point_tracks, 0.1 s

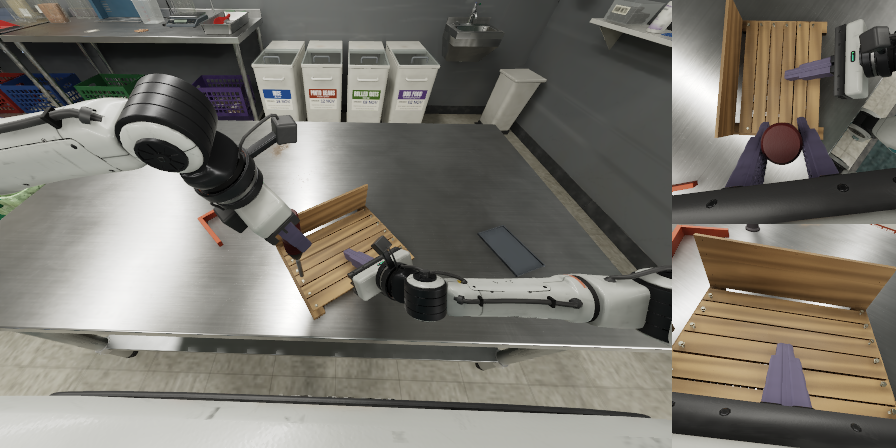R 36 81 589, -41 -13 90, 85 -40 33, 0. L -75 24 418, 25 41 87, 67 57 -47, 37. Base. Head 2 51. Camera 543, 0 -63 -78
0: (374.5, 267.9, 0.481)
1: (345.4, 255.3, 0.586)
2: (351.7, 251.9, 0.592)
10: (259.9, 204.6, 0.313)
11: (304.3, 245.3, 0.405)
12: (286.4, 227.0, 0.431)
base: (0.000, 0.000, 0.000)
head: (0.029, 0.888)

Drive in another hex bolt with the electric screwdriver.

0: (374.7, 268.6, 0.484)
1: (345.9, 256.5, 0.589)
2: (352.2, 253.1, 0.596)
10: (259.8, 204.1, 0.313)
11: (301.4, 242.2, 0.408)
12: (288.8, 229.3, 0.427)
head: (0.031, 0.888)
